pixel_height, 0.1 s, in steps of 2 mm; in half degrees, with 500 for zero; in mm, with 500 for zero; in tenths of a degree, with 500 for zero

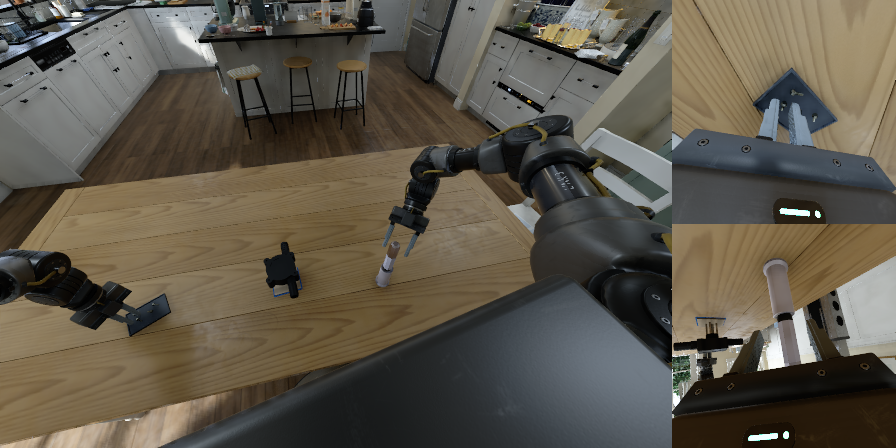R 188 595 379, -39 64 -66, 86 0 -50, 60. L -617 705 204, 16 99 -5, 32 0 95, 15. Base. Camera 1494, 0 78 62, 100 0 0

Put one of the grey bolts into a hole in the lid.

R395247450 L133316392
